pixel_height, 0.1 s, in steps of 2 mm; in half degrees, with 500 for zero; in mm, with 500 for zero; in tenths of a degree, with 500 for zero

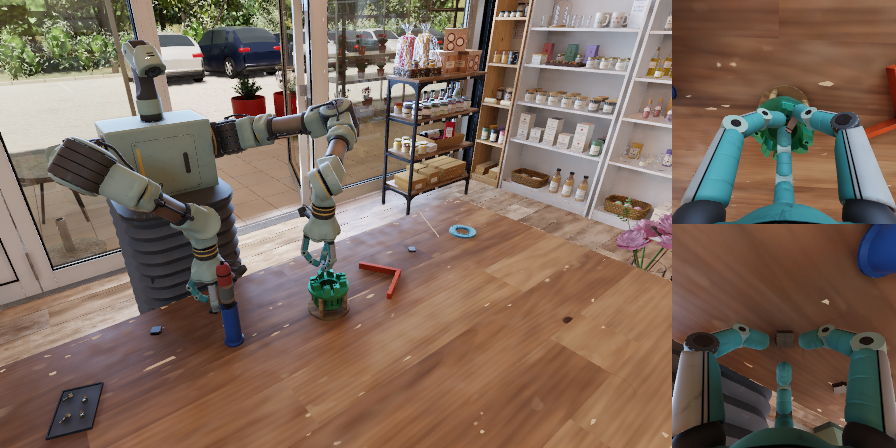R -327 672 852, 1 100 -1, -66 0 -75, 37, tips 0 -26 132, 23 13 133, -24 14 132. L -48 581 902, -8 100 5, 37 -2 93, 14, tips 0 20 146, 6 -4 141, -17 -9 146. Base. Camera 1460, 0 46 89, 100 1 0

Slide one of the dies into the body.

R215302394500500500499t500501500i500500500m500500500 L319262440497500512486t500492496i500501500m508511494 B500500500
